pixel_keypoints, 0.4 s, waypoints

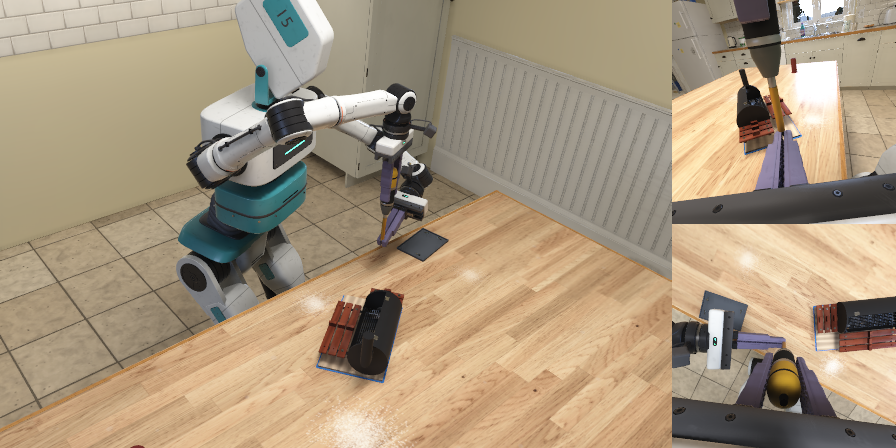R 137 -81 1616, -6 83 55, -48 46 -75, 36. L 129 45 1712, -47 72 -51, -88 -30 37, 3. Base. Camera 1094, 6 -83 -55

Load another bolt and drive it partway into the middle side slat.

R556392501555449499548459503 L563477500541520501550525499 B500500500
